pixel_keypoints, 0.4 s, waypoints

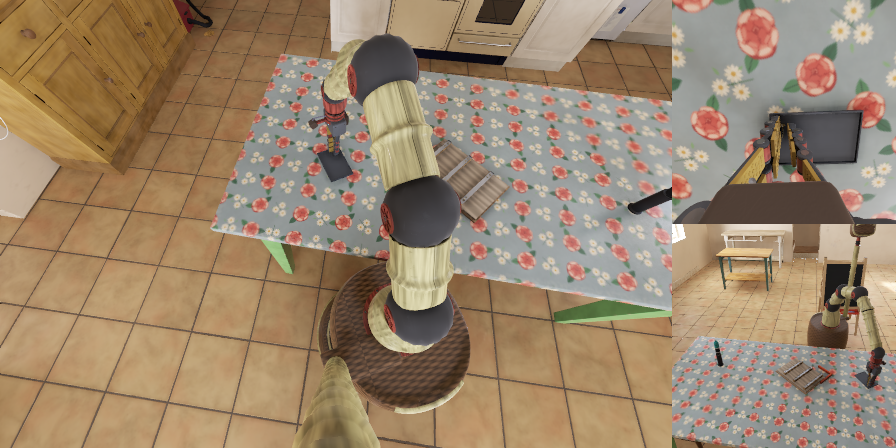R -4 -302 1048, 0 39 92, 40 85 -36, 11. Base. Camera 1623, 0 -40 -92

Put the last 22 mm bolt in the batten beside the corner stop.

R498355504496384504499392504 B500501500
